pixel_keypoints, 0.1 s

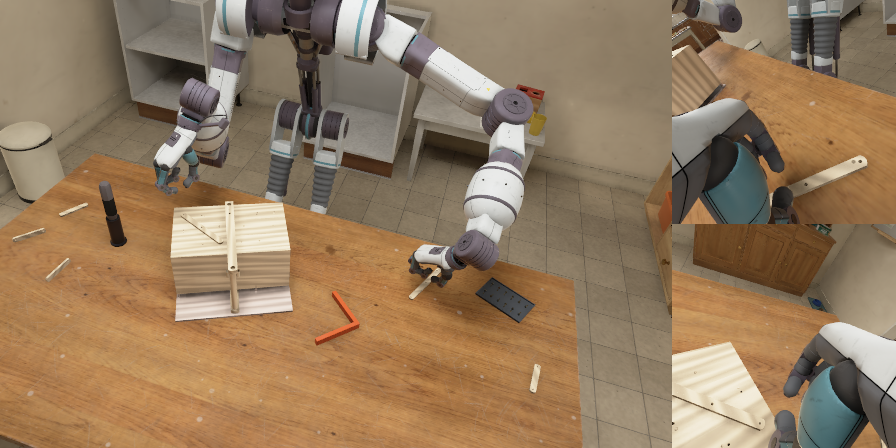R -422 -93 1431, -1 79 61, -70 43 -57, 8, tips 24 38 133, 26 78 136, 9 54 92. L 265 161 1540, -4 71 71, 81 43 -39, 9, tips 24 -37 133, 26 -79 135, 9 -54 93. Base. Camera 1150, 8 -75 -65

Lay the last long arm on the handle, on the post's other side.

R337390500348445498341449502t500500500i500500500m500500500 L597538511593581511588576509t500500500i500500499m500500500 B500500500
